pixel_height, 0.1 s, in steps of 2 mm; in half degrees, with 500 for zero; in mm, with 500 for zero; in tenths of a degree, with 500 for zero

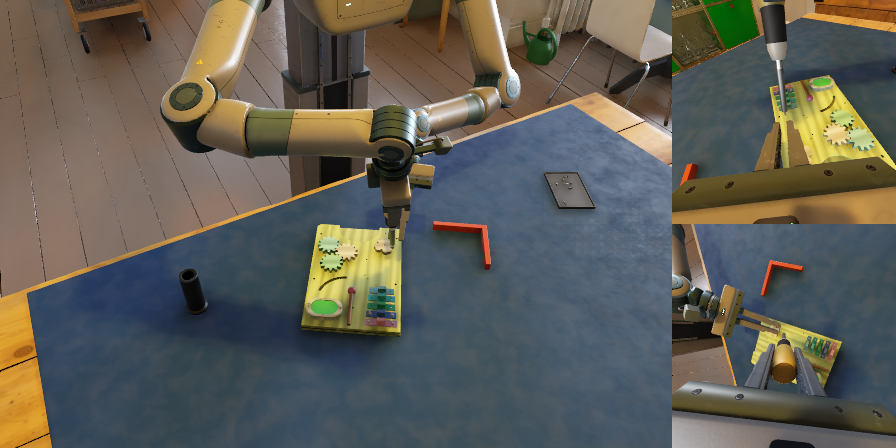R 109 730 794, 9 94 34, 6 33 -94, 34. L 133 885 882, -15 63 -76, -98 -1 19, 12. Base. Camera 1736, 0 69 72, 100 0 0

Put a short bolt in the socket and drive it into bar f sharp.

R389213505492500502466 L416225424514482517500 B500500500
